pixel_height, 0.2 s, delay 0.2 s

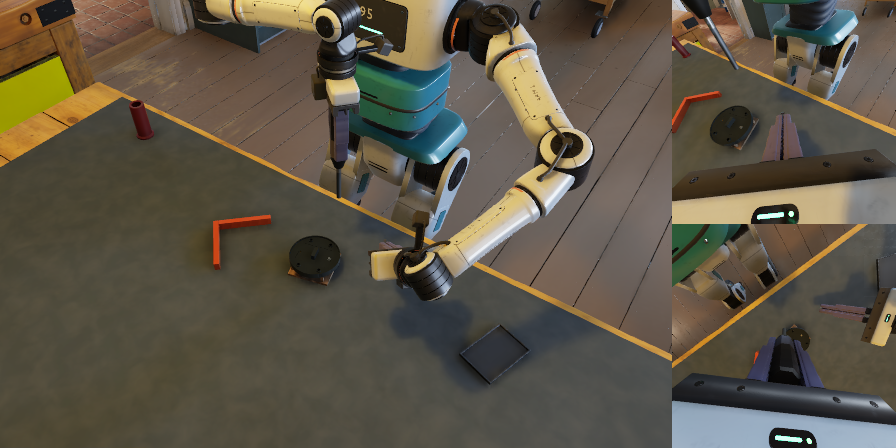R 5 662 840, 1 100 0, 22 0 -98, 32. L 102 842 739, -17 62 77, 98 6 17, 2. Base. Camera 930, 0 72 69, 100 0 0

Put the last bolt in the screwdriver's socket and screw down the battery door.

R338146269500500500468 L356220102535496502499 B500500500
